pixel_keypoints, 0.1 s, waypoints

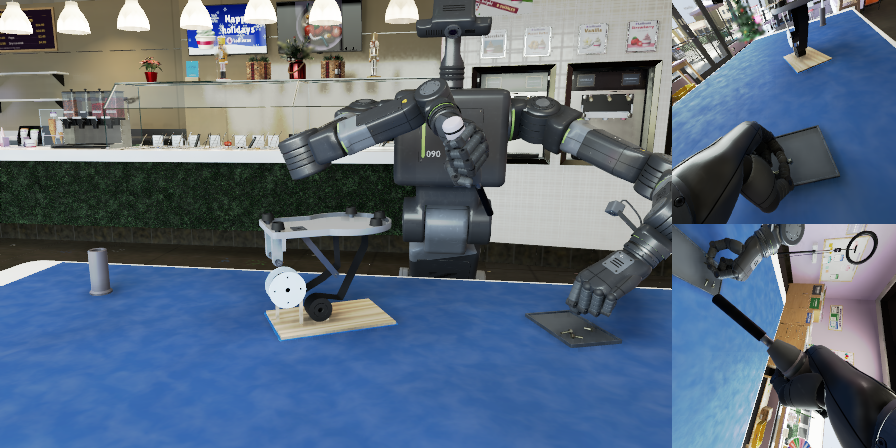R 197 -76 908, -46 74 -49, 80 11 -59, 0, tips 36 65 102, 20 36 72, 6 34 71, -9 29 67, -21 28 66. L 450 166 971, -11 88 47, 93 -8 36, 0, tips 18 -39 106, 19 -52 108, 7 -45 63, -10 -43 56, -22 -42 51. Base. Camera 381, -1 -98 -20

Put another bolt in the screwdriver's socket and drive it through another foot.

R657390498632467505643467504t498507496i501509482m500509485r498515487l499513479 L779552502753631504747634500t501490494i503510494m500501501r500500500l501501500 B500500500
